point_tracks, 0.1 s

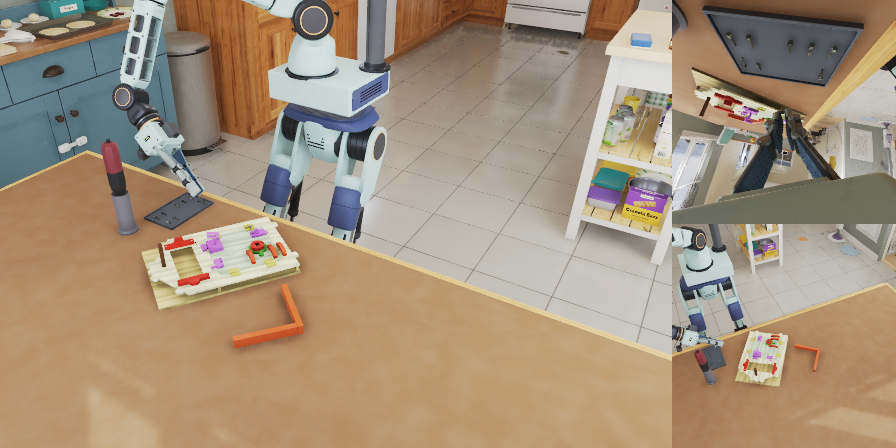R -344 -89 1425, 59 80 -11, 36 -14 92, 6. Base. Camera 773, 0 -84 -54
0: (166.2, 147.8, 1.438)
1: (190.7, 186.8, 1.412)
2: (196.9, 185.9, 1.437)
base: (0.000, 0.000, 0.000)

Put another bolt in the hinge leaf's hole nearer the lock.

0: (168.6, 144.9, 1.418)
1: (192.0, 186.4, 1.398)
2: (197.1, 186.2, 1.424)
